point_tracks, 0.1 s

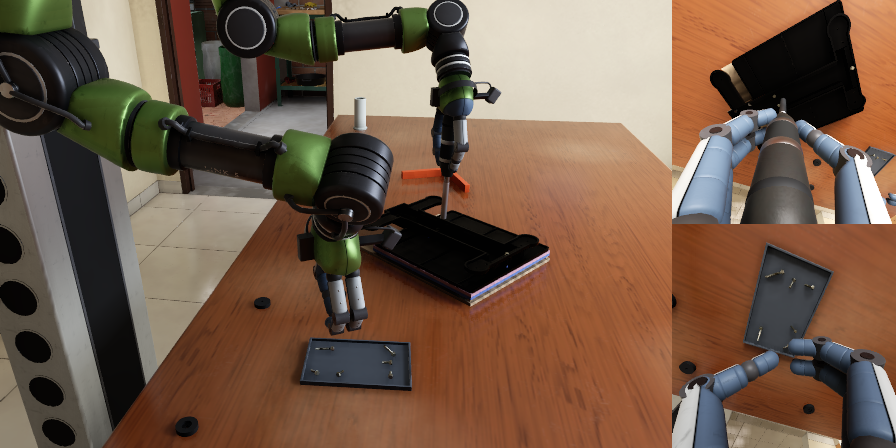R 0 128 740, 2 91 42, 33 39 -86, 10, tips 0 -14 129, 12 13 131, -12 13 131. L 207 -115 1015, 2 91 42, 16 42 -90, 20, tips 0 19 145, 12 -17 146, -12 -19 146. Base. Camera 511, -2 -91 -42
0: (333.3, 238.7, 0.689)
1: (331.4, 313.8, 0.753)
2: (338.8, 325.9, 0.728)
3: (0.000, -0.014, 0.129)
4: (0.012, 0.013, 0.131)
5: (-0.012, 0.013, 0.131)
10: (453.9, 93.1, 0.964)
11: (452.7, 163.0, 0.997)
12: (445.3, 156.1, 1.033)
13: (0.000, 0.019, 0.145)
14: (0.012, -0.017, 0.146)
15: (-0.012, -0.019, 0.146)
base: (0.000, 0.000, 0.000)

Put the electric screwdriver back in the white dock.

0: (333.2, 238.7, 0.689)
1: (331.3, 313.7, 0.753)
2: (338.7, 325.9, 0.727)
10: (453.8, 92.5, 0.964)
11: (451.2, 161.1, 1.003)
12: (446.6, 156.8, 1.025)
13: (0.000, -0.012, 0.129)
14: (0.012, 0.004, 0.137)
15: (-0.012, 0.008, 0.133)
